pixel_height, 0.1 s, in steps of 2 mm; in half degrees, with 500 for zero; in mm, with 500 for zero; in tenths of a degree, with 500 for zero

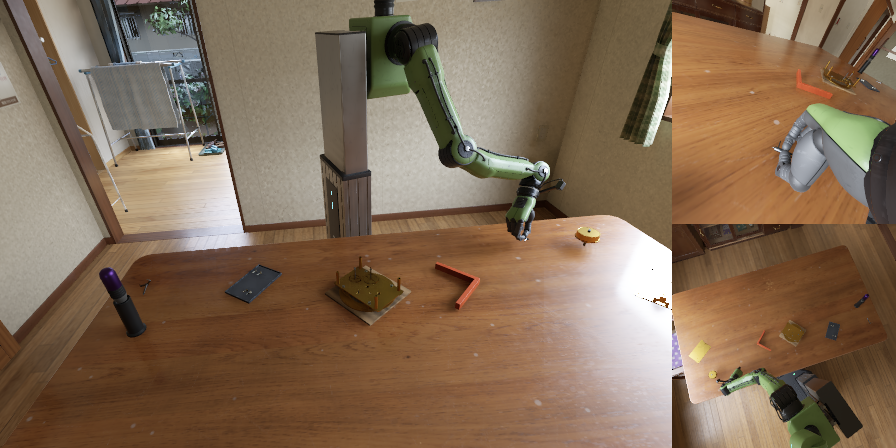R 570 660 960, 13 97 -19, -80 -1 -61, 0, tips 18 39 105, 19 55 107, 7 45 63, -10 43 56. Base. Camera 1440, -3 51 86, 100 6 0

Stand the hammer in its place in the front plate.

R522238391499500500500t500505498i501495497m500499501r500500500 B500500500
